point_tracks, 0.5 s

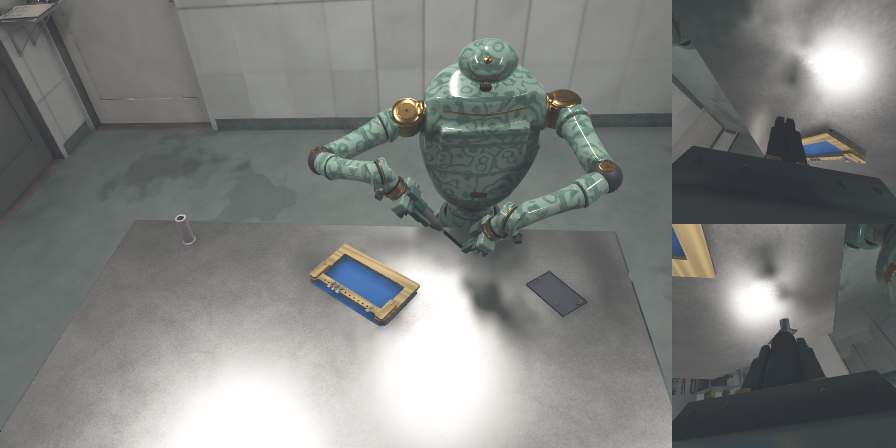R 269 -21 1580, 73 58 36, 30 -74 60, 35. L 397 74 1632, -39 42 82, -34 76 -56, 2. Base. Camera 1282, -11 -74 -66
0: (398.6, 191.4, 1.537)
1: (424.5, 223.0, 1.564)
2: (428.2, 209.2, 1.597)
10: (490.3, 230.9, 1.534)
11: (464.8, 250.0, 1.626)
12: (466.2, 244.4, 1.638)
base: (0.000, 0.000, 0.000)

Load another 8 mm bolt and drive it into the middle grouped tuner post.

0: (398.7, 191.1, 1.537)
1: (423.9, 221.9, 1.570)
2: (429.1, 209.8, 1.591)
10: (490.4, 230.7, 1.534)
11: (464.7, 249.8, 1.625)
12: (466.2, 244.0, 1.638)
